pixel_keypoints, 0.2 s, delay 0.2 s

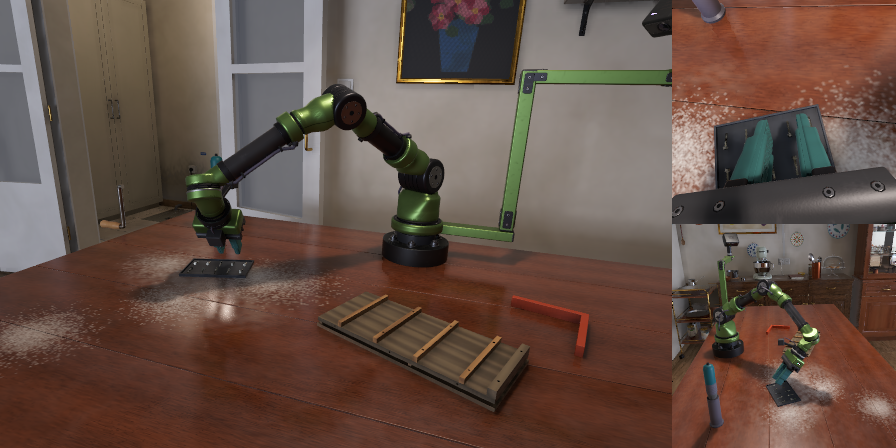R -246 52 943, 0 54 84, 100 5 -3, 28. Camera 371, 3 -96 -27

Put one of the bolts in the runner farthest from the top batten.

R384499514386538513407540513
